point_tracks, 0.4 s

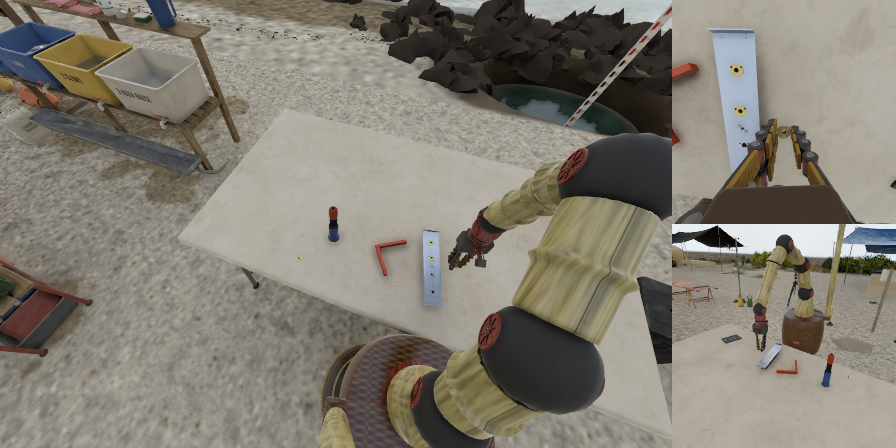R 441 143 930, 1 56 83, 99 9 -8, 21. Base. Camera 952, 0 -53 -85
0: (469.4, 246.2, 0.830)
1: (449.8, 261.5, 0.931)
2: (461.3, 262.6, 0.928)
base: (0.000, 0.000, 0.000)

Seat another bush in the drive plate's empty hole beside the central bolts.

0: (466.3, 246.2, 0.827)
1: (448.1, 263.5, 0.924)
2: (457.9, 261.7, 0.927)
